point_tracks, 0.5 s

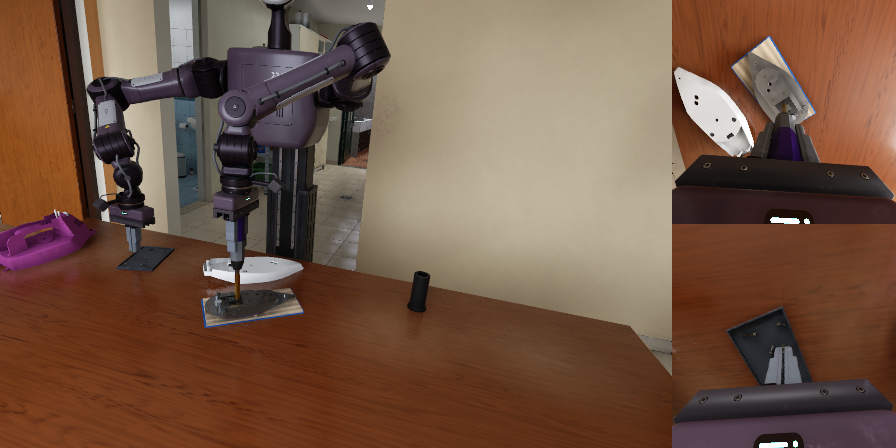R -568 65 1060, -9 94 32, -95 -18 25, 2. L -219 44 830, -9 94 32, -28 29 -92, 29. Base. Camera 493, 8 -94 -32
0: (130.4, 205.3, 1.021)
1: (137.1, 246.7, 1.057)
2: (130.9, 245.2, 1.063)
10: (236.3, 190.1, 0.791)
11: (230.3, 246.6, 0.808)
12: (241.8, 239.1, 0.853)
base: (0.000, 0.000, 0.000)

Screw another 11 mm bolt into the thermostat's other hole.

0: (130.4, 204.1, 1.020)
1: (137.0, 245.5, 1.057)
2: (131.2, 244.1, 1.062)
10: (236.3, 190.3, 0.792)
11: (233.9, 244.5, 0.821)
12: (238.6, 241.4, 0.840)
